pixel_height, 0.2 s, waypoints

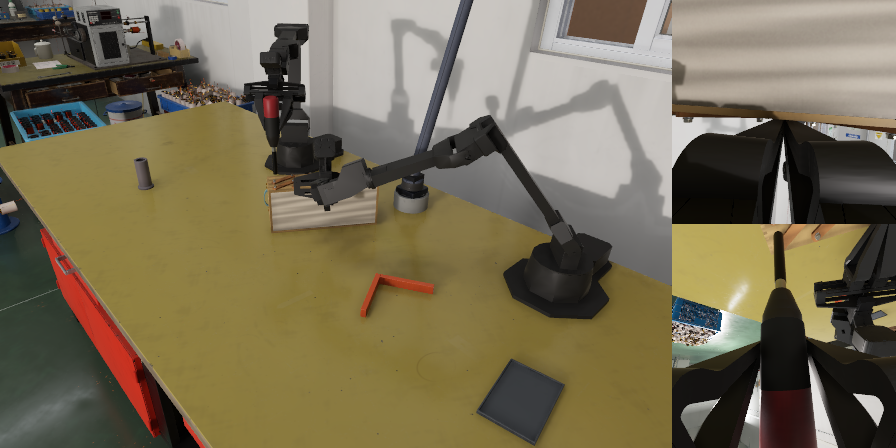R -151 380 1126, -3 64 -77, 100 0 -4, 36. L -27 529 1126, -6 31 95, -100 1 -7, 0. Camera 664, 0 50 86, 100 -1 0

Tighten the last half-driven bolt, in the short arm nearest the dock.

R269125280500501500490
